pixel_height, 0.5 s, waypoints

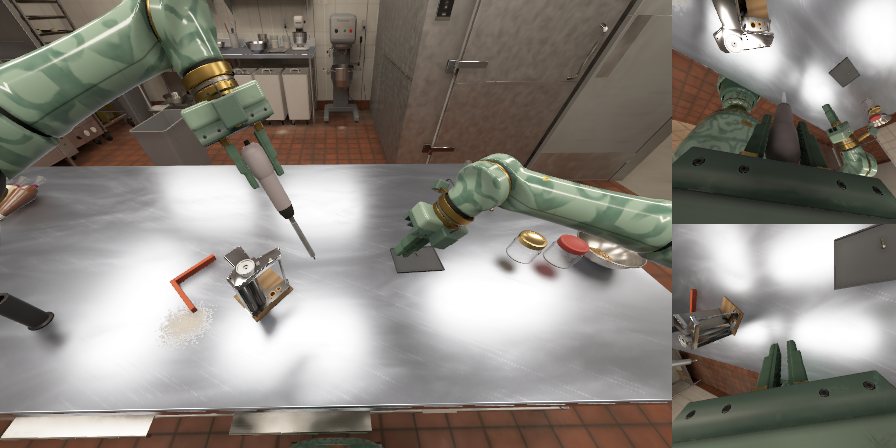R 150 389 315, -46 89 5, 88 45 14, 10. L -117 200 322, 39 88 -25, 82 -22 52, 35. Base. Head 0 44. Camera 586, 0 70 72, 100 0 0

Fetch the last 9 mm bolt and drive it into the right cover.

R406248168471561492500 L217182391516500526490 B500500500
